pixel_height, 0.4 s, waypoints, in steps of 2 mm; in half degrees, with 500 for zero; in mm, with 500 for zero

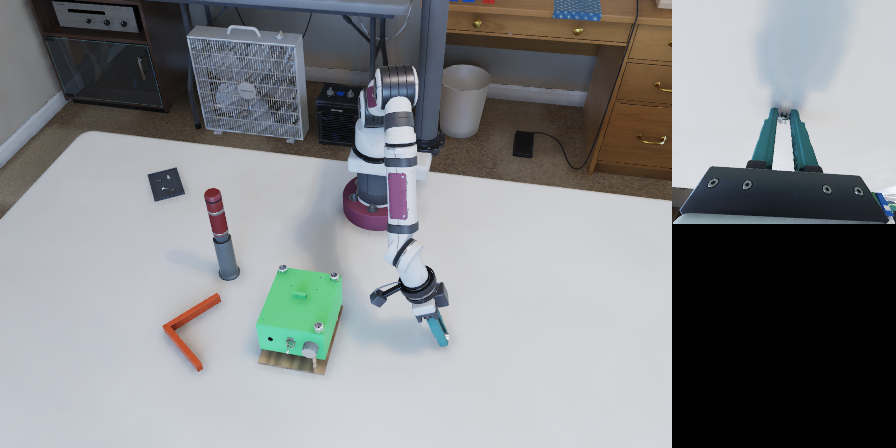R 174 1011 765, 34 94 -2, 6 0 100, 17. Camera 1787, -2 68 73, 100 3 0

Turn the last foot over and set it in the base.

R441331392500500500494
